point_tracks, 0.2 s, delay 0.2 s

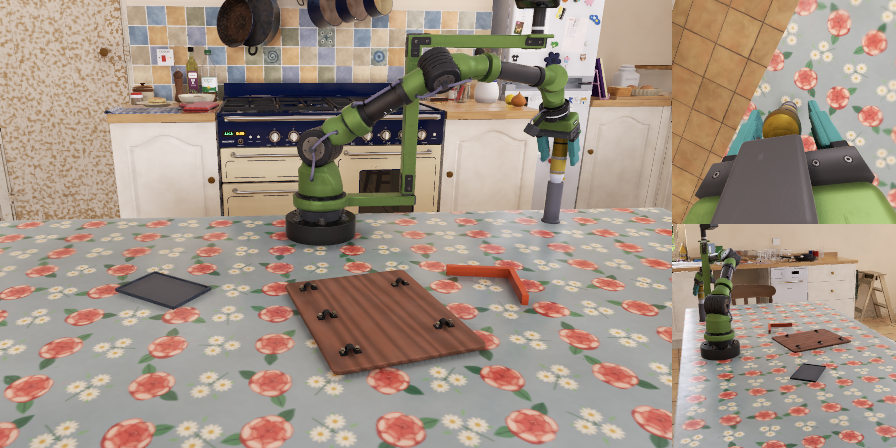R 570 -171 1395, 32 76 57, 69 23 -69, 66. Camera 433, 1 -95 -31
0: (554.2, 115.0, 1.327)
1: (542.5, 153.6, 1.425)
2: (575.2, 158.5, 1.365)

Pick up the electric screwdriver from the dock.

0: (555.2, 115.8, 1.331)
1: (550.9, 155.2, 1.416)
2: (568.3, 157.8, 1.384)
